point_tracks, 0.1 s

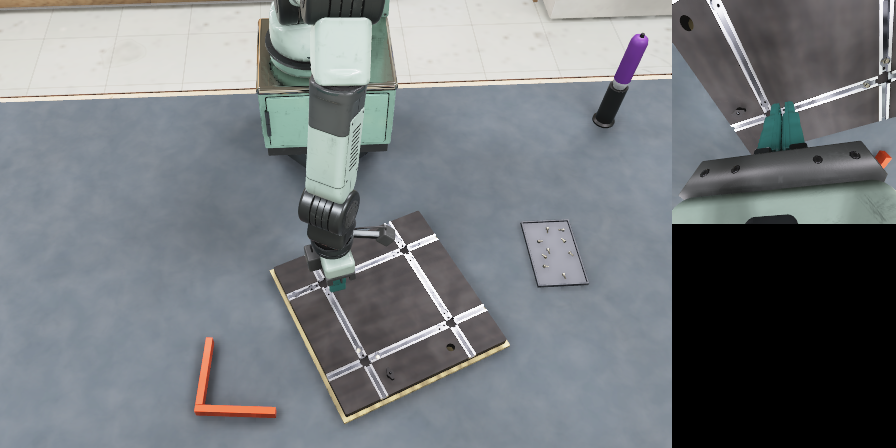R 0 102 1172, 5 57 82, 27 78 -56, 6. Camera 1071, 0 -58 -81
0: (331.7, 243.2, 1.074)
1: (333.2, 274.6, 1.180)
2: (337.0, 286.6, 1.165)

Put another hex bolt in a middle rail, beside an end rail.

0: (331.0, 247.2, 1.085)
1: (329.7, 278.4, 1.190)
2: (333.4, 290.9, 1.175)
